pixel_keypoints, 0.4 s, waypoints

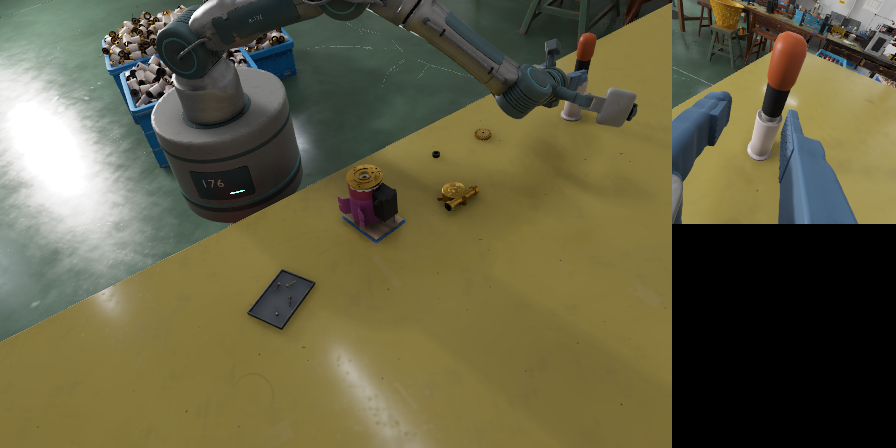R 522 -316 1139, 71 -29 64, 70 44 -57, 56. Base. Camera 781, -13 -70 -71

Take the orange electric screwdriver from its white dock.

R730273524736257521769271523 B500500500
